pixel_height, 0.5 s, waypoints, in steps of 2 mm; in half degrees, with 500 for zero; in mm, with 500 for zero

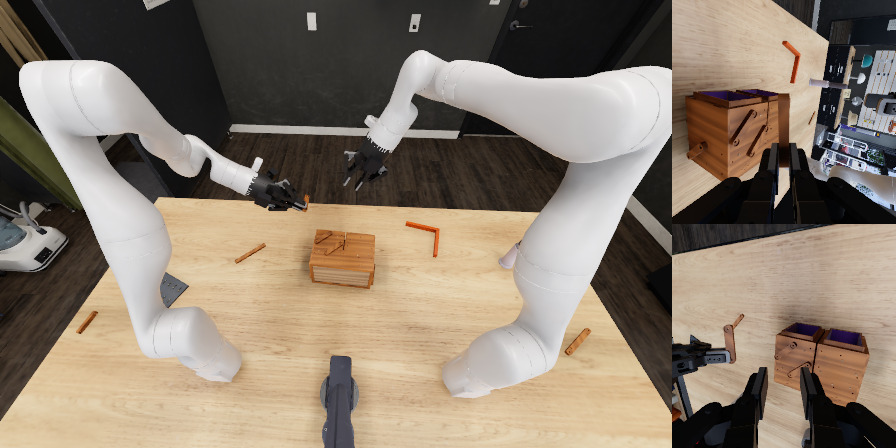R 52 487 565, -42 91 2, 90 42 -6, 30. L -116 559 541, 85 52 -6, 52 -85 4, 8. Camera 1581, 0 77 64, 100 0 0

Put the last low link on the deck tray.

R351182541500499500500 L330199524506503487492
